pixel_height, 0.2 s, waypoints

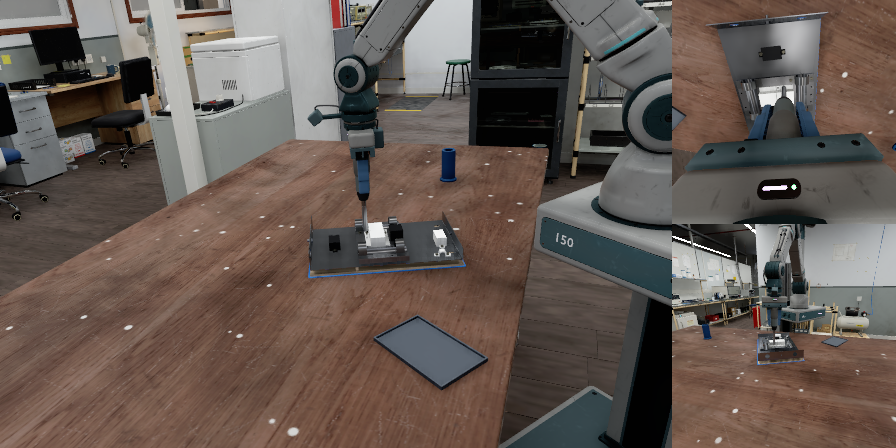R 31 349 998, 1 100 3, -2 -3 100, 34. Base. Camera 497, -3 40 92, 100 7 0

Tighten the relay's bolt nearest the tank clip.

R362183149505500500466 B500500500
